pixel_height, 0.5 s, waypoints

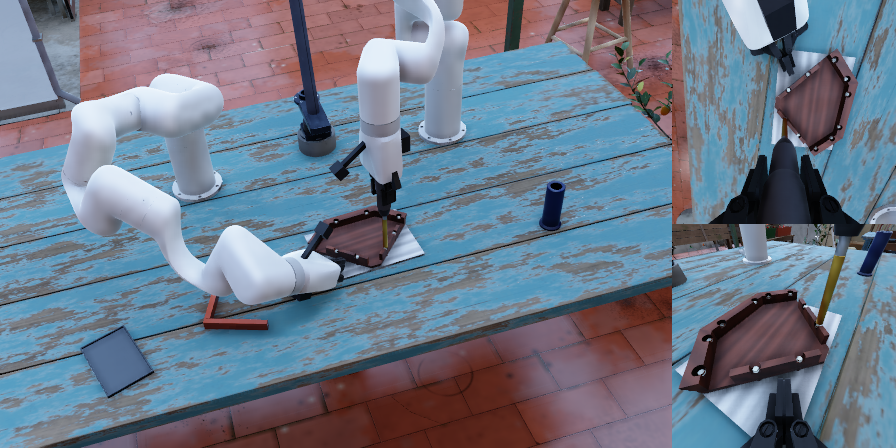R -81 1082 1073, 56 52 65, 76 0 -65, 0. L 28 916 1122, 1 100 -1, -43 1 90, 33. Camera 1113, -5 67 74, 100 7 0

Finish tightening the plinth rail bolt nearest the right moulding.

R334268020499501501500 L385174211500500499467
